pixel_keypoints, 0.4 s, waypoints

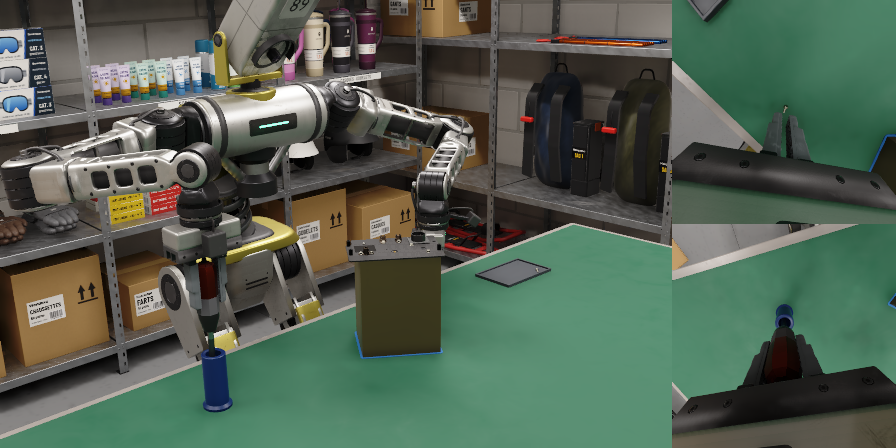R -199 113 1245, 3 95 30, 77 -21 60, 33. L 207 121 1710, 4 96 29, -16 30 -94, 8. Base. Camera 1420, -4 -95 -30

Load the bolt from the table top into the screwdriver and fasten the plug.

R374428497369545499392535494 L596505501595590499596582503
